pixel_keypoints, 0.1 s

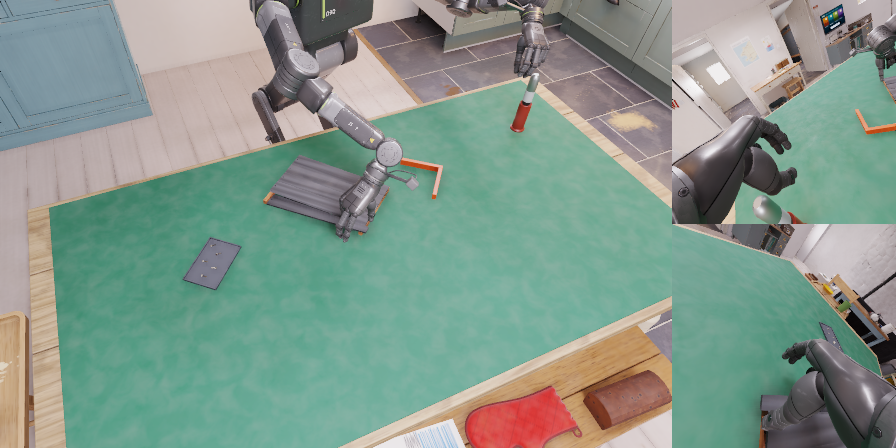R 58 8 1328, -5 68 73, -73 47 -49, 90, tips 15 -6 124, 24 99 125, 7 99 125, -10 40 66, -21 39 59. L 554 -460 1476, -18 85 50, -13 -52 84, 28, tips 15 -26 124, 23 -68 125, 6 -68 125, -10 -40 66, -21 -39 60. Base. Camera 1826, 1 -65 -76

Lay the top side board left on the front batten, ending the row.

R524458505532493503507520506t500500500i500500500m500500500r500500500l500500500 L697209500t500500500m500501500r500500500l500500499 B500500500
